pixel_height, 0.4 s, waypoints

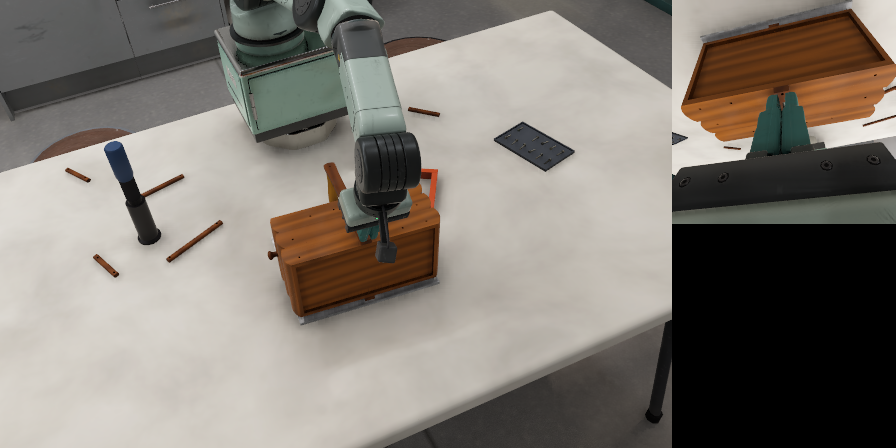R -7 724 711, -14 92 38, -96 -3 -30, 6. Camera 920, -5 70 71, 100 8 0

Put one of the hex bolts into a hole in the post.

R366233187501500502494
